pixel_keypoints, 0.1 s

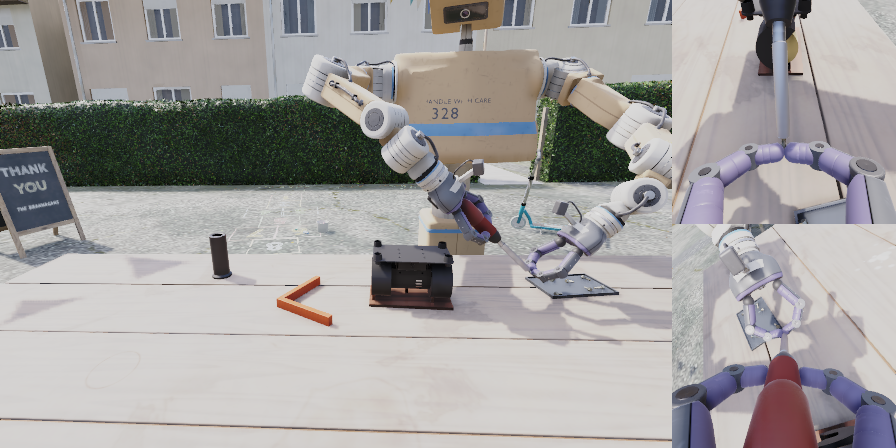R 302 17 698, 74 66 14, -40 59 -70, 23, tips 0 -21 130, 0 19 130. L 391 103 716, -72 65 25, 8 -28 96, 0, tips 0 8 128, 0 -7 129. Base. Camera 366, -2 -96 -28

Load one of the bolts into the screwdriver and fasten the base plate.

R610449500652504492650517507t500513494i500477485 L744518500688571504694579496t500501500i500499500 B500500500
